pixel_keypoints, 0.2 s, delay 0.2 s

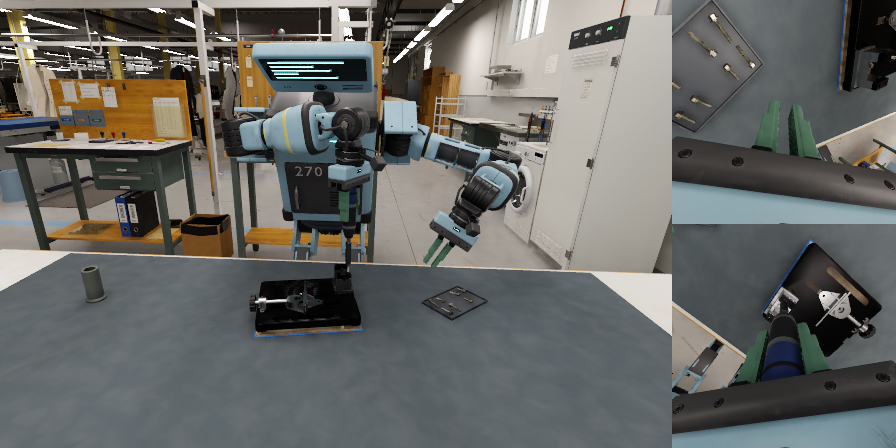R 31 -23 873, -1 94 33, -56 27 -78, 31. L 248 96 955, -51 82 26, -83 -55 8, 13. Base. Camera 1271, 1 -94 -33

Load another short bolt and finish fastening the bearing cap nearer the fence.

R513408500515482486510485514 L633508485611570486622573497 B500500500
